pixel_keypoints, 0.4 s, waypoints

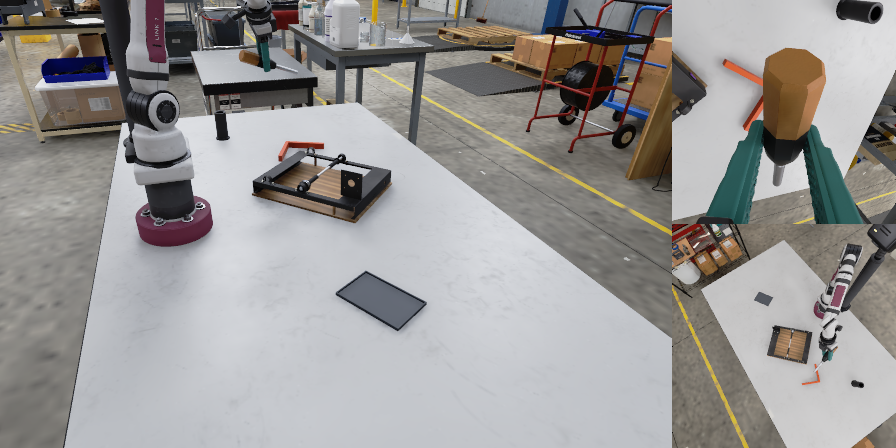R -200 -452 1260, -3 52 85, -40 -79 47, 30. Camera 575, 1 -86 -52

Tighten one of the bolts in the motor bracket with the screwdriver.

R434202467447269463443265454
